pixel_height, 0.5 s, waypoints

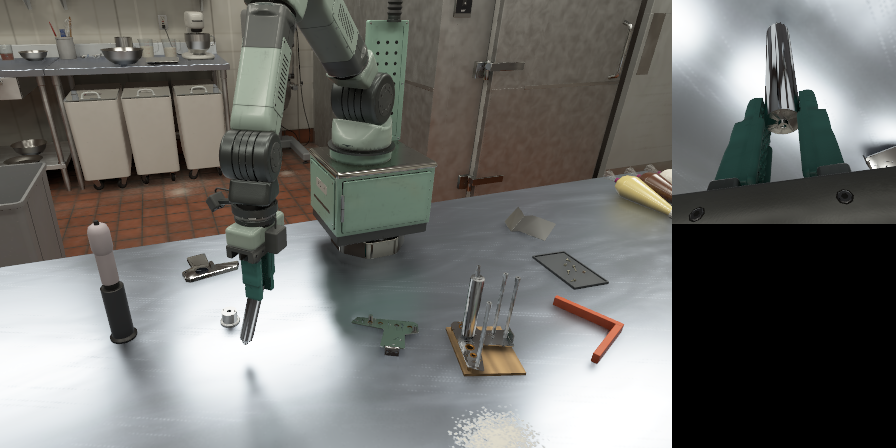R -120 425 624, 0 100 -2, 41 2 91, 24. Camera 579, 1 44 90, 100 -1 0

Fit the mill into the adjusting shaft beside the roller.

R353266173491564496490
